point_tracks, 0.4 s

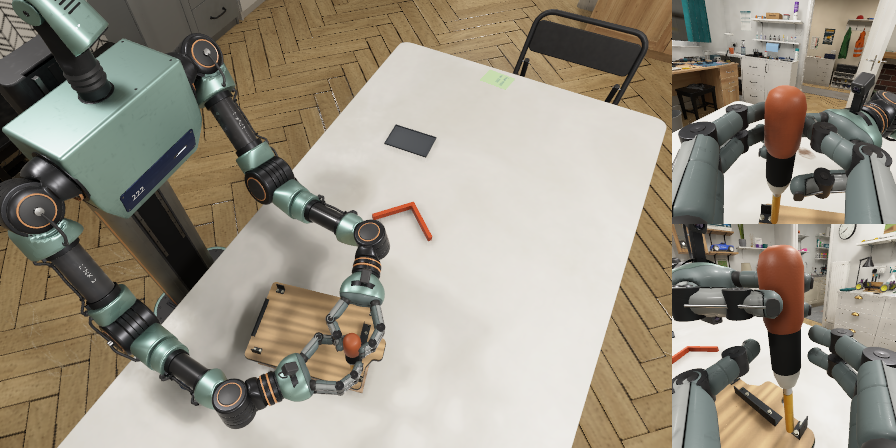R 26 258 875, 92 -34 19, 38 75 -54, 44, tips 0 -31 145, 12 30 146, -12 30 146. L 30 231 840, -21 84 -51, -98 -16 13, 26, tips 0 22 144, 12 -21 146, -12 -22 146. Base. Camera 1088, -5 -56 -83
0: (291.1, 378.1, 0.852)
1: (342.0, 339.2, 0.892)
2: (354.9, 368.5, 0.857)
3: (0.000, -0.031, 0.145)
4: (0.012, 0.030, 0.146)
5: (-0.012, 0.030, 0.146)
10: (362.1, 287.4, 0.901)
11: (339.2, 342.6, 0.843)
12: (363.0, 347.4, 0.837)
13: (0.000, 0.022, 0.144)
14: (0.012, -0.021, 0.146)
15: (-0.012, -0.022, 0.146)
base: (0.000, 0.000, 0.000)

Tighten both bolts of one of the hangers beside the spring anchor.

0: (292.8, 383.1, 0.849)
1: (343.8, 343.9, 0.890)
2: (356.9, 373.6, 0.855)
4: (0.012, 0.030, 0.147)
10: (363.9, 291.6, 0.899)
11: (344.9, 348.0, 0.839)
12: (361.2, 351.3, 0.835)
13: (0.000, -0.010, 0.129)
14: (0.012, 0.004, 0.135)
15: (-0.012, 0.004, 0.135)
